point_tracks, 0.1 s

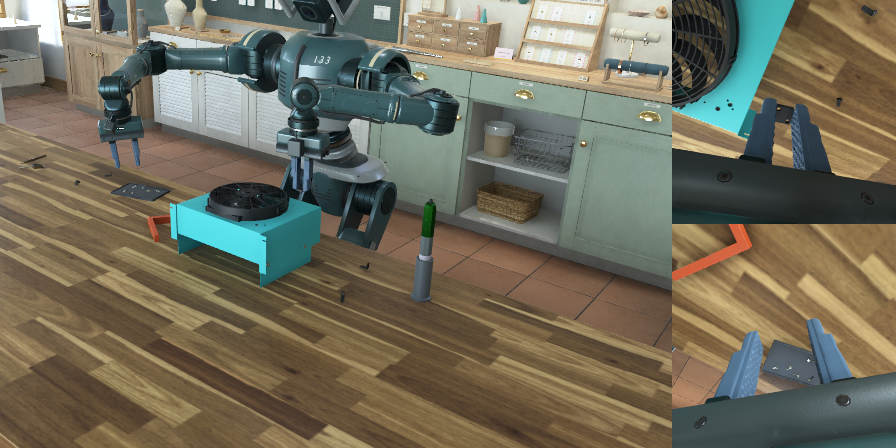R -566 -168 1936, 3 87 49, -97 14 -19, 42. L -78 -91 1622, -4 92 39, 91 20 -35, 16. Base. Camera 770, 5 -92 -38
0: (118.7, 119.3, 1.877)
1: (138.2, 159.5, 1.942)
2: (114.8, 162.3, 1.930)
10: (302.2, 132.0, 1.574)
11: (307.9, 184.5, 1.615)
12: (293.9, 181.7, 1.628)
base: (0.000, 0.000, 0.000)

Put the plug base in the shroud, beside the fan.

0: (112.7, 119.3, 1.904)
1: (130.8, 161.0, 1.957)
2: (109.6, 160.1, 1.966)
10: (291.8, 136.7, 1.572)
11: (294.6, 188.6, 1.615)
12: (286.9, 186.9, 1.623)
